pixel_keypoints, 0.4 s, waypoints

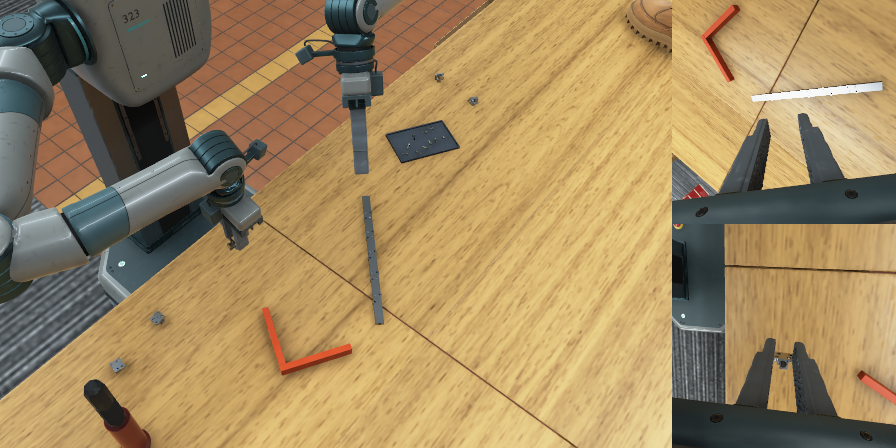R -188 25 1153, -3 47 88, 69 65 -32, 21. L 46 -110 1095, 8 90 43, 4 -44 90, 34. Base. Camera 1020, 0 -61 -79

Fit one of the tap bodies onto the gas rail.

R429469468432490476433505483 L526294488519393476522402472 B500500500
